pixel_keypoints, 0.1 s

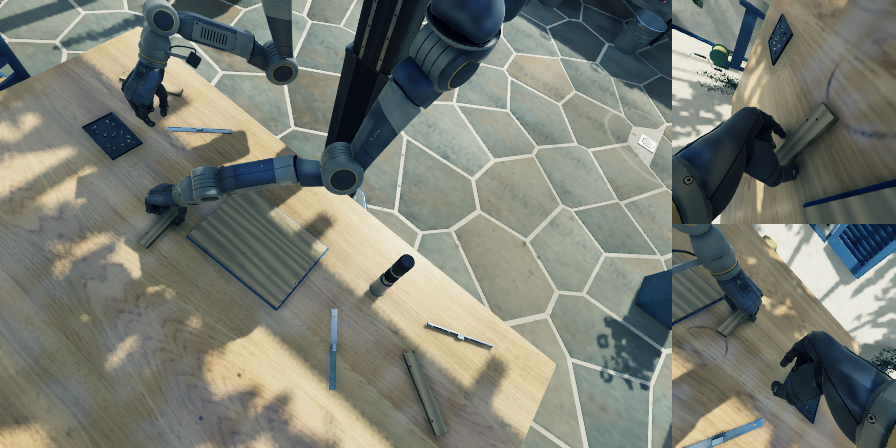R -461 -275 886, -17 42 89, -49 75 -44, 14, tips 15 26 124, 15 67 126, 6 43 74, -10 40 66, -21 39 60. L -452 -23 925, -37 65 66, 84 54 -7, 29, tips 14 -16 124, 15 -77 126, 6 -43 74, -10 -40 66, -22 -39 59. Base. Camera 907, 17 -42 -89

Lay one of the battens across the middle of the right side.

R306285499325336497318345501t500500500i500500500m500500499r500500500l500500500 L335438502339493502327480502t501495500i500505500m500500500l500500500
